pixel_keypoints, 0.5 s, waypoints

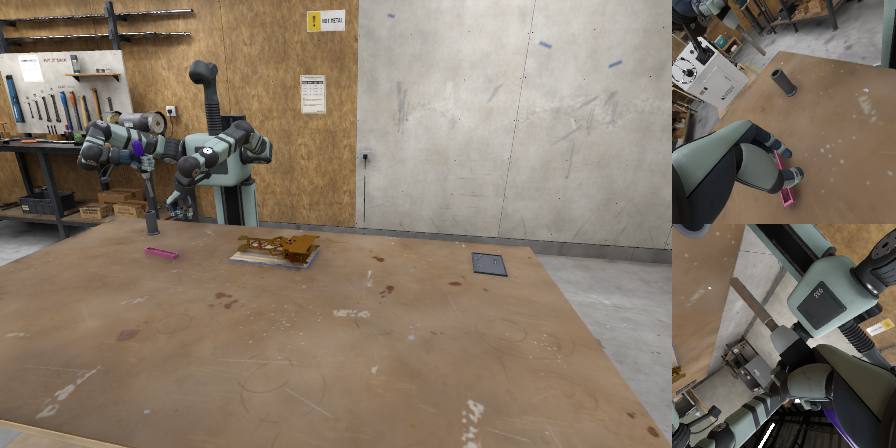R -668 -214 1331, 92 24 -30, 35 -21 91, 0, tips 29 55 85, 17 30 60, 5 30 59, -7 26 56. L -523 -23 1266, 18 90 40, 95 -5 -31, 8, tips 12 -25 104, 13 -54 106, 5 -36 62, -9 -34 55. Base. Camera 526, 0 -94 -34

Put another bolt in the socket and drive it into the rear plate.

R293402500316412500320411500t498507495i501507487m500507485r500507482 L338440500352488501349489499t500500500i500500500m500500500r500500500 B508570498
